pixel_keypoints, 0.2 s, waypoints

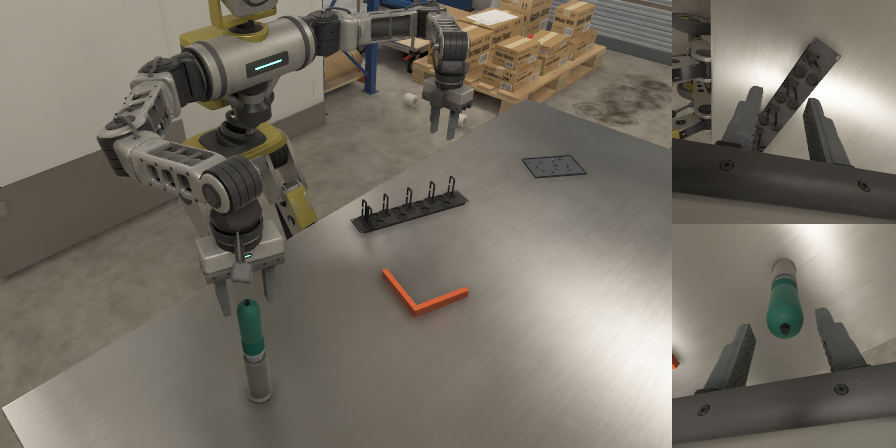R -132 113 822, -1 78 62, -91 25 -32, 56. L 259 -226 1335, 0 79 62, 70 44 -57, 39. Base. Camera 1590, 0 -78 -62

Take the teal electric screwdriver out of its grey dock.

R403531511435609510386631510 L611291500
